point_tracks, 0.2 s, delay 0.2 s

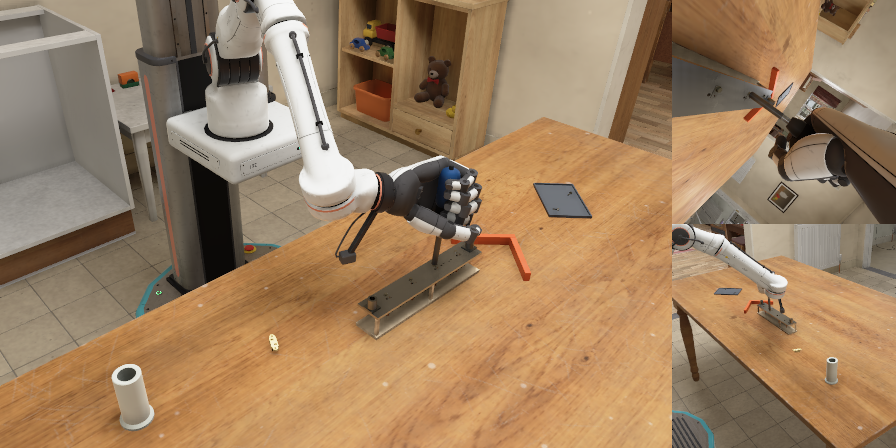R 263 4 1015, 92 35 -19, 32 -35 88, 0, tips 49 92 145, 29 59 90, 7 56 91, -14 51 84, -31 49 80. Base. Camera 717, 1 -84 -55
0: (423.6, 201.2, 1.038)
1: (490.1, 227.4, 1.006)
2: (491.2, 223.2, 1.024)
3: (0.049, 0.092, 0.145)
4: (0.029, 0.059, 0.090)
5: (0.007, 0.056, 0.091)
6: (-0.014, 0.051, 0.084)
7: (-0.031, 0.049, 0.080)
base: (0.000, 0.000, 0.000)

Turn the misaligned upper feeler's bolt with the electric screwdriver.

0: (424.3, 204.4, 1.030)
1: (493.2, 219.8, 1.027)
2: (490.7, 215.3, 1.045)
3: (0.049, 0.093, 0.145)
4: (0.030, 0.060, 0.087)
5: (0.008, 0.065, 0.086)
6: (-0.015, 0.061, 0.079)
7: (-0.031, 0.056, 0.072)
